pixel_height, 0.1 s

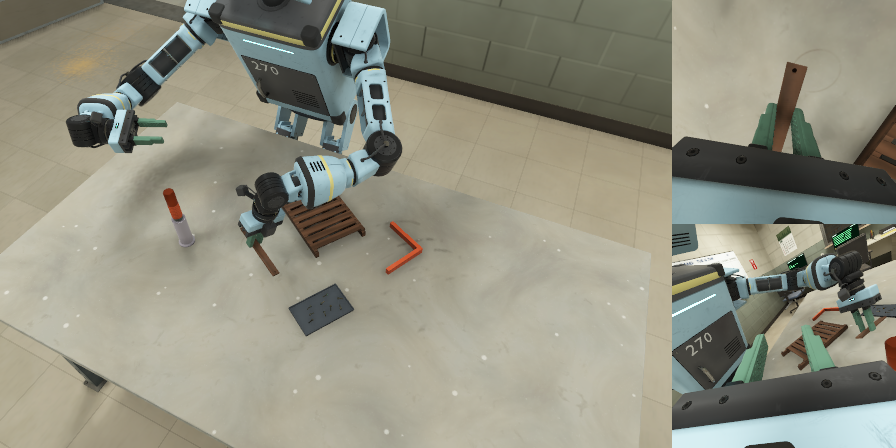R -473 816 1016, 100 1 -1, -2 24 -97, 44. L -224 1030 813, -32 95 1, 75 25 62, 20. Base. Camera 1118, 0 76 65, 100 0 0

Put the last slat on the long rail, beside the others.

R163130302492500500500 L257231098515466513480
